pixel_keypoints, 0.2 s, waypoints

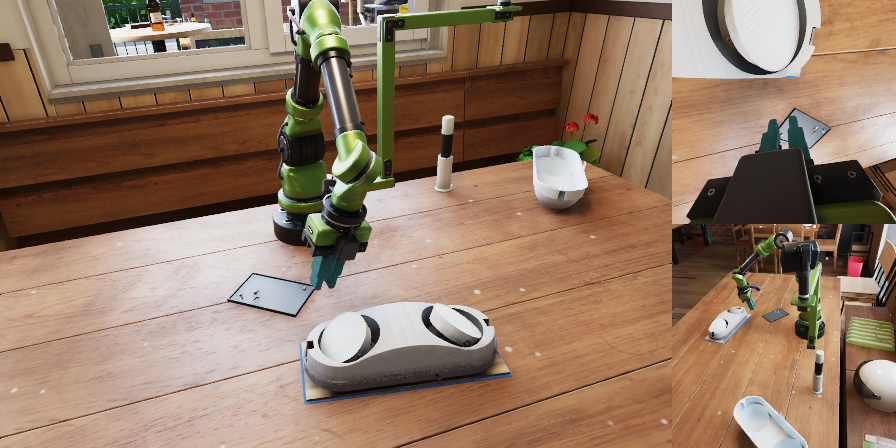R -21 93 777, -24 81 54, -89 5 -46, 15. Camera 556, -5 -87 -49

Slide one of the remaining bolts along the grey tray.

R476492515478578509457578520
